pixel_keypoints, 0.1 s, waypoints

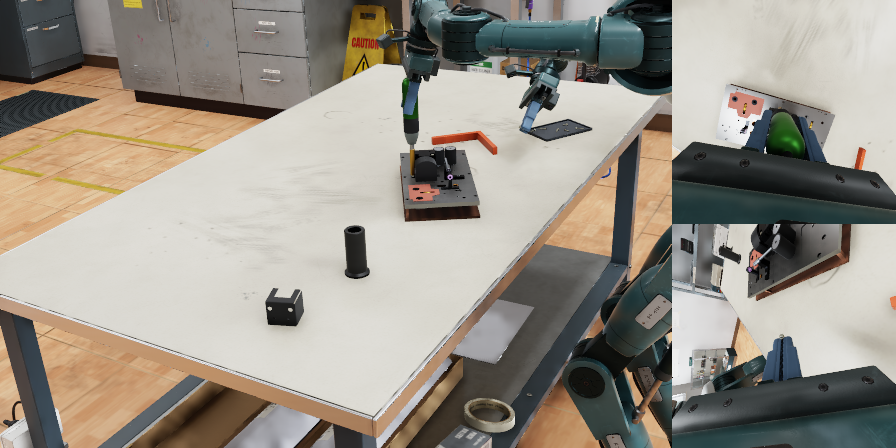R 443 -227 2020, -40 84 -37, -18 32 93, 2. L 155 -257 1875, -18 89 42, -3 -43 90, 34. Base. Camera 776, -7 -90 -42

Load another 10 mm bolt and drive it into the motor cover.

R700309490685360484680362480 L582243501570321493570325509 B500500500
